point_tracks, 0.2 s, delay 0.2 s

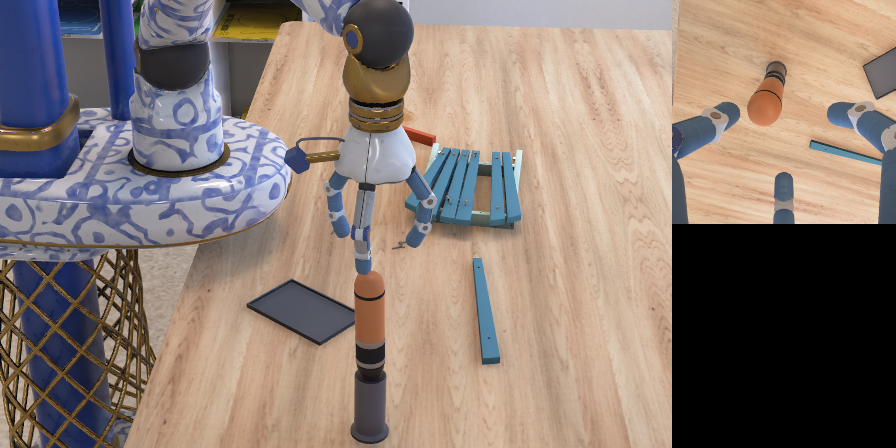R 43 20 1289, 0 87 49, 25 -47 85, 80, tips 0 -48 147, 41 24 146, -41 24 147. Base. Camera 903, 0 -88 -48
0: (374.4, 145.4, 1.231)
1: (362.4, 261.6, 1.247)
2: (381.5, 219.8, 1.331)
3: (0.000, -0.048, 0.147)
4: (0.041, 0.024, 0.146)
5: (-0.041, 0.024, 0.147)
base: (0.000, 0.000, 0.000)

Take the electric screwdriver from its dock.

0: (373.3, 152.3, 1.219)
1: (361.3, 269.8, 1.234)
2: (380.8, 227.3, 1.319)
3: (0.000, -0.048, 0.146)
4: (0.042, 0.024, 0.146)
5: (-0.042, 0.024, 0.147)
